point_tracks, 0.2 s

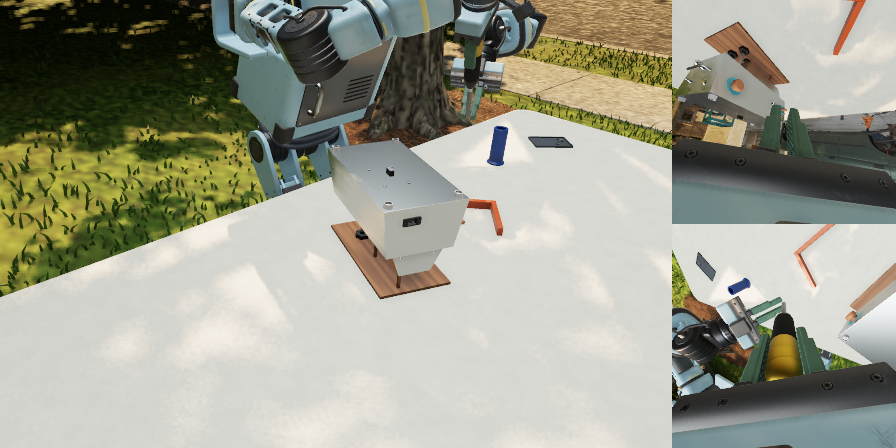R 265 -325 1040, 13 51 85, -44 80 -41, 31. L 294 -245 1196, -25 94 -24, 95 18 -26, 9. Base. Camera 620, 1 -86 -51
0: (478.2, 0.5, 0.938)
1: (477.0, 45.4, 1.050)
2: (468.0, 63.1, 1.029)
10: (477.7, 65.2, 1.225)
11: (474.4, 113.1, 1.192)
12: (461.0, 111.3, 1.200)
base: (0.000, 0.000, 0.000)

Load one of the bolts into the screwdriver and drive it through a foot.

0: (478.5, -7.5, 0.918)
1: (475.3, 46.0, 1.022)
2: (471.1, 52.8, 1.013)
10: (480.5, 59.2, 1.235)
11: (477.7, 106.7, 1.203)
12: (464.3, 104.7, 1.209)
